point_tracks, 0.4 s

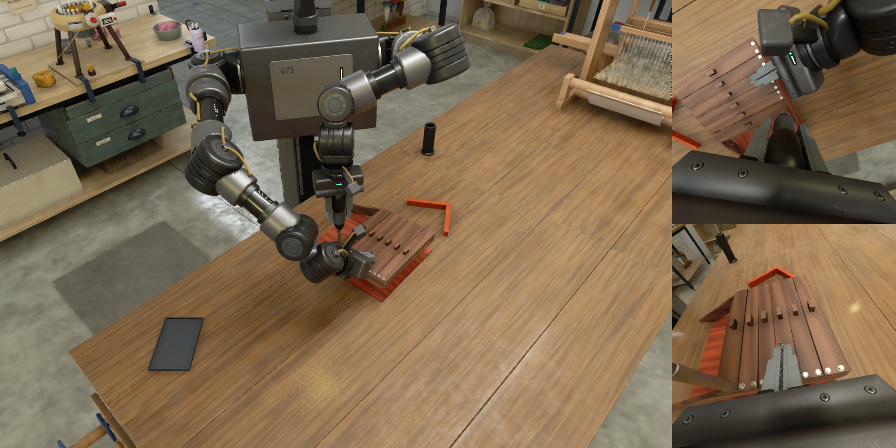R 81 85 1286, 54 0 84, 77 41 -50, 2. L 7 -25 1226, 3 75 66, -98 14 -11, 35. Base. Camera 1008, -3 -75 -66
0: (342.1, 259.3, 1.185)
1: (363.9, 254.7, 1.291)
2: (370.7, 258.5, 1.280)
10: (336.7, 171.9, 1.147)
11: (326.9, 214.0, 1.223)
12: (349.2, 211.0, 1.229)
base: (0.000, 0.000, 0.000)

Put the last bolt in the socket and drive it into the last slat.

0: (342.1, 259.4, 1.185)
1: (364.0, 254.9, 1.291)
2: (370.6, 258.6, 1.281)
10: (336.5, 168.8, 1.142)
11: (328.6, 211.0, 1.219)
12: (347.0, 208.5, 1.224)
